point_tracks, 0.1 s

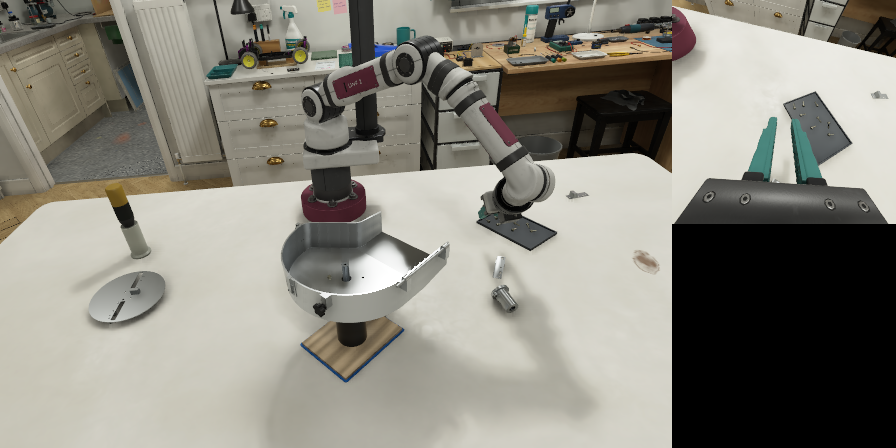R 330 -25 938, 8 17 98, 98 -18 -5, 20. Camera 613, -9 -83 -56
0: (505.7, 198.9, 0.820)
1: (479.5, 213.2, 0.939)
2: (498.1, 209.9, 0.937)

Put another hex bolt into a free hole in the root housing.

0: (512.8, 206.9, 0.864)
1: (484.7, 212.9, 0.984)
2: (502.6, 210.8, 0.983)
